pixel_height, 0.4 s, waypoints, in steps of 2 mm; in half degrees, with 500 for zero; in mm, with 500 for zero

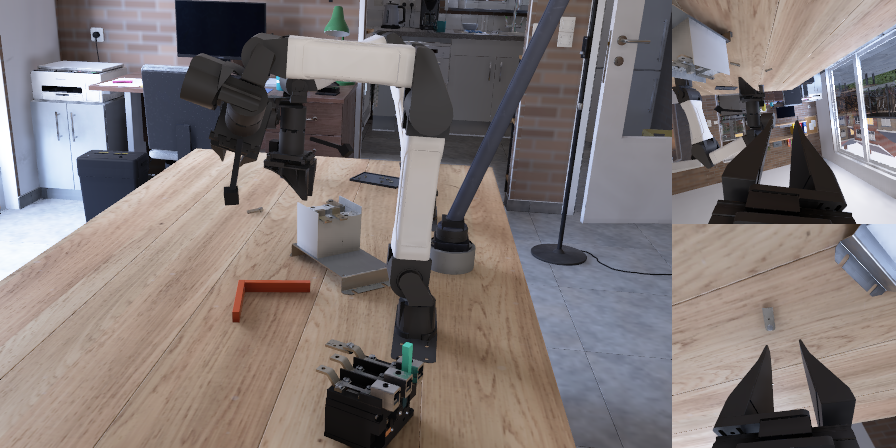R -51 456 1511, -5 100 -2, -23 -3 -97, 38. L -167 289 1144, -18 48 86, -96 -29 -4, 27. Camera 1302, 1 33 94, 100 -3 0

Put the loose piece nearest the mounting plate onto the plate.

R309207402504513492500 L231158507500500500500
